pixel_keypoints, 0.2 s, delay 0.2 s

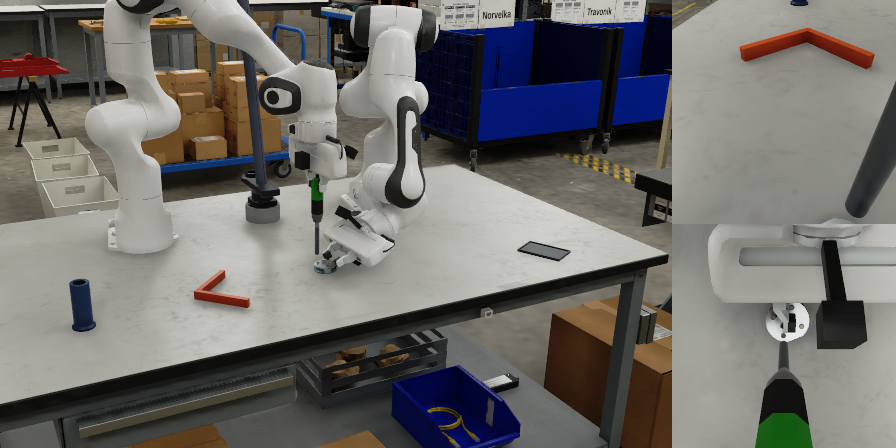R -45 -94 1821, -1 94 33, 55 28 -79, 27. L -5 81 1869, -77 53 -35, -55 -29 78, 39. Camera 749, 1 -94 -34

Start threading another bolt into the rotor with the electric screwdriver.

R481364500478437494483440506 L534510501489543502505557499
